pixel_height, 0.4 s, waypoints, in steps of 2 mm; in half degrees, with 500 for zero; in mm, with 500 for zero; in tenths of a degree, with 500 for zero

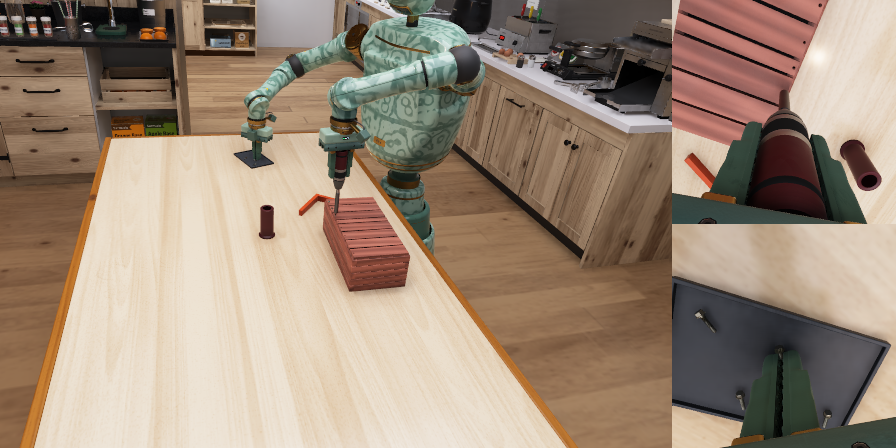R -245 799 1831, 0 100 0, 92 0 -39, 2. L 51 576 1249, 0 100 0, -92 0 -38, 34. Base. Camera 1575, 4 51 86, 100 -7 0

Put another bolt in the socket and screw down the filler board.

R258151398500498500503 L338173497500500500466 B500500500
